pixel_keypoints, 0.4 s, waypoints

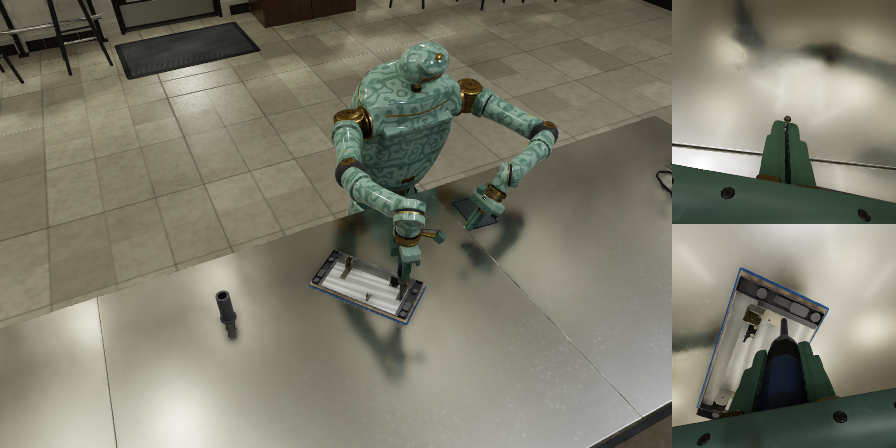R 188 128 1383, 2 73 68, 16 67 -72, 30. L 439 8 1646, -52 78 34, -34 -56 75, 2. Base. Camera 1192, -2 -73 -68

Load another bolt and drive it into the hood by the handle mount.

R569523502565564494567573510 L652466492629510478633513484 B500500500
